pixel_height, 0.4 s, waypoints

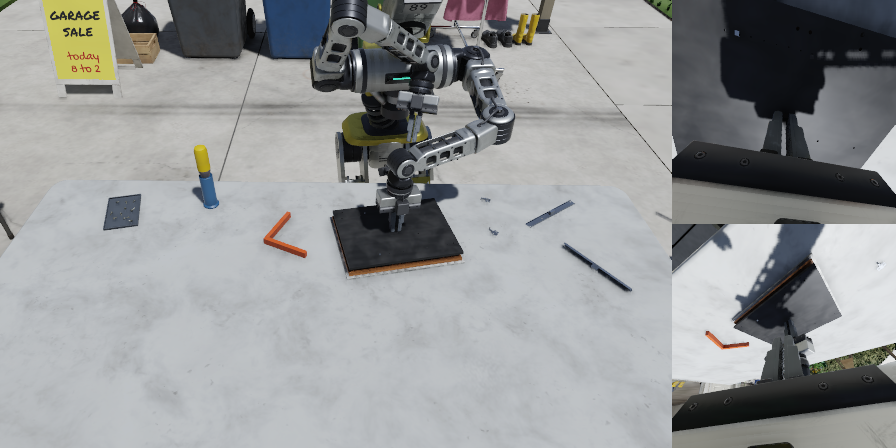R 215 756 1220, -15 84 -52, 96 0 -28, 4. L 167 929 1041, 0 100 -1, 98 0 19, 8. Base. Camera 978, 0 66 75, 100 0 0

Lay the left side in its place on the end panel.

R411137222500500500503 L393227042500500500492 B500500500
